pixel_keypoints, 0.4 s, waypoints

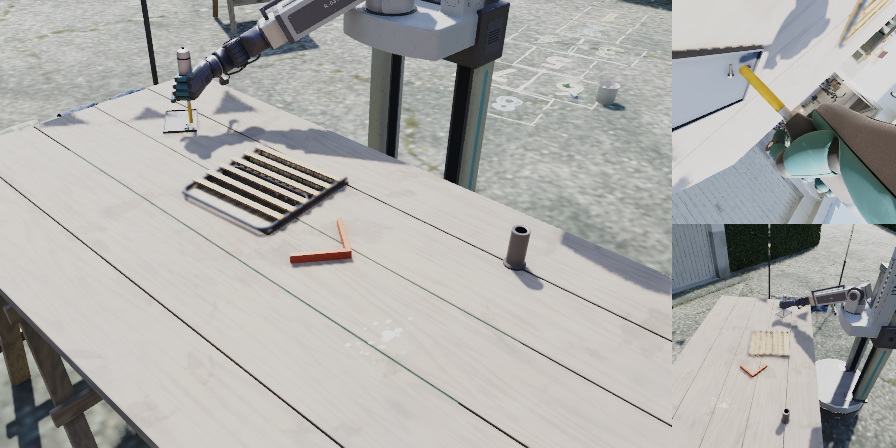R -479 -375 1861, -99 12 1, 9 79 -60, 0, tips 36 66 101, 19 31 73, 5 29 74, -8 26 69, -21 27 70. Base. Camera 853, 1 -83 -56

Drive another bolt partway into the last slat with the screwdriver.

R373292501331297501331304501t498503498i500499492m500500498r500503484l503500483 B500500500
